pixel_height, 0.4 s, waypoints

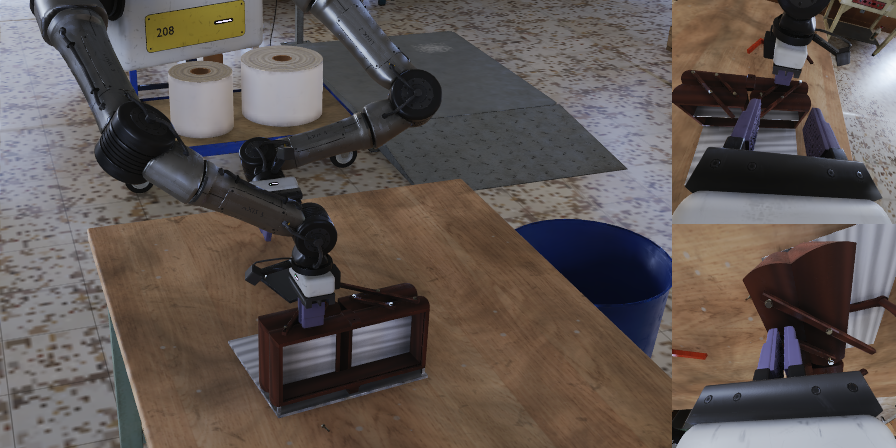R -21 994 1546, 0 100 0, -35 0 94, 6. L -74 901 1701, 31 36 -88, -94 0 -34, 54. Base. Camera 1174, 1 46 89, 100 -2 0

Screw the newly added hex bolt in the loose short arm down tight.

R310317179501611500494 L284227274 B500500500
